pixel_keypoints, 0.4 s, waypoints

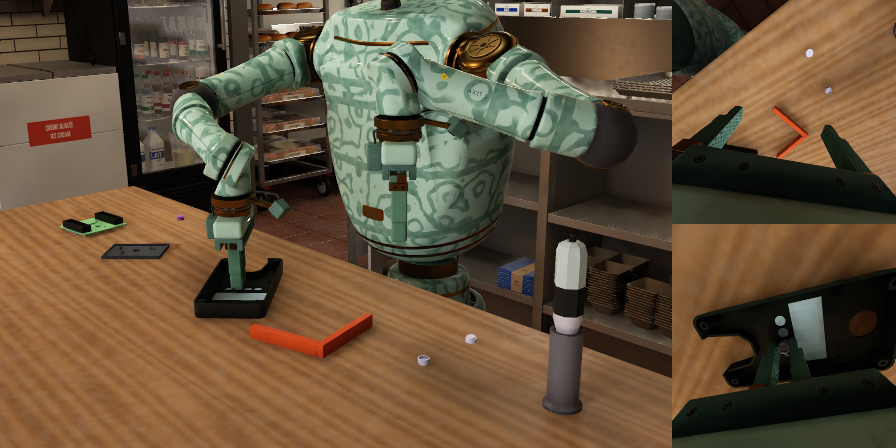R -167 93 1413, 3 94 35, -7 35 -93, 15. L 91 -5 1193, 2 96 28, -7 28 -96, 110. Base. Camera 1266, -2 -96 -28

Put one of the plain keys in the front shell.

R396488495403579495401587506 L562371500562513500562476500 B500500500
